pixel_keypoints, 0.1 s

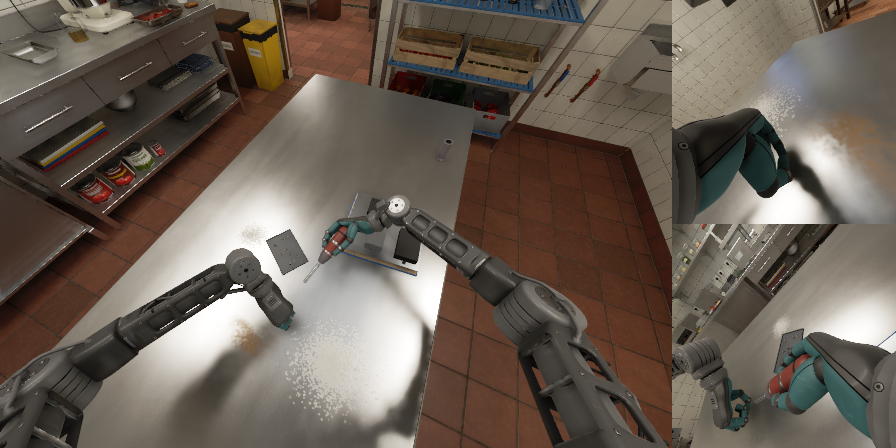R -13 71 660, -60 79 -14, -65 -37 67, 27, tips 15 26 124, 24 67 125, 7 68 125, -11 43 56. L -160 275 659, 1 53 85, -69 -60 39, 0, tips 17 -39 106, 19 -52 108, 6 -44 69, -10 -42 61. Base. Head 1 58. Camera 1477, 0 -52 -85

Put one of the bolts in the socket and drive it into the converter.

R518488502498539510491532494t504530489i498483494m500486494 L433625498443634499447642499t500499500i500502499m500500500r500500499 B500500500 E500500
